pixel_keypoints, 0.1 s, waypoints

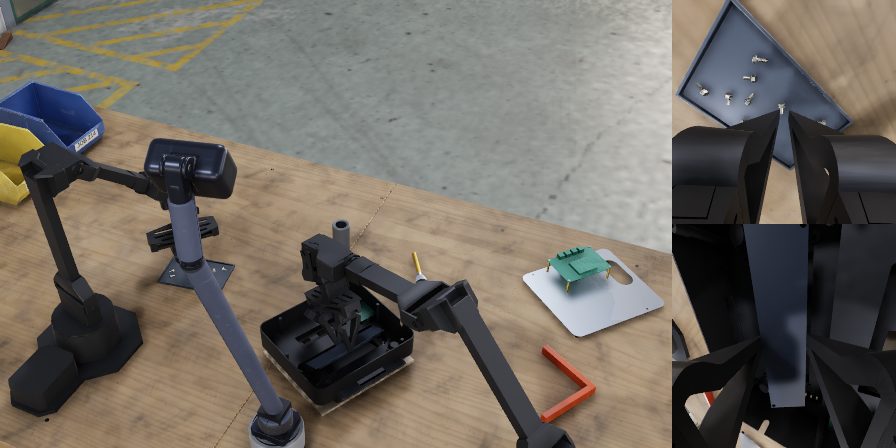R 17 231 1651, 27 92 29, -52 -11 84, 38. L -328 93 1888, 1 78 63, -92 25 -30, 8. Camera 1282, -2 -78 -63

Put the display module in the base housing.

R492598502516684504501675501 L346498500346563500359558500
